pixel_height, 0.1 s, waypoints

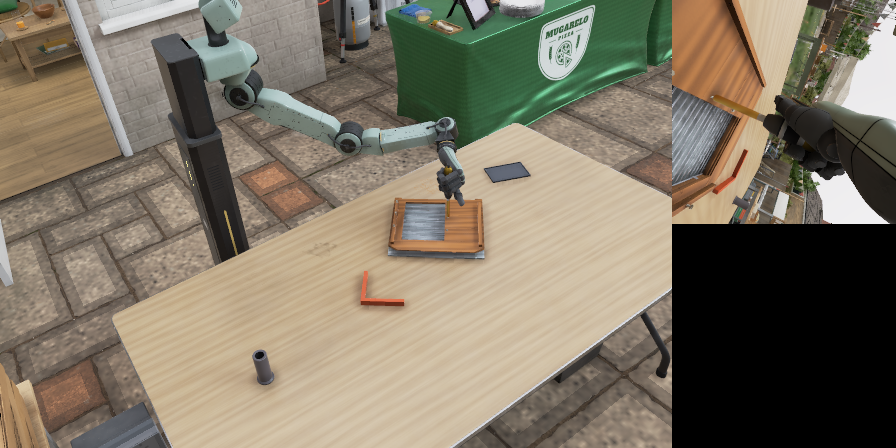R 211 1166 1555, -68 36 -64, 69 3 -72, 0, tips 79 114 95, 28 39 86, 7 37 71, -15 38 65. Base. Camera 1331, -6 63 78, 100 10 0

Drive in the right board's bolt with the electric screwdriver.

R435191179498500502501t500500501i500500496m500502498r500502499 B500500500
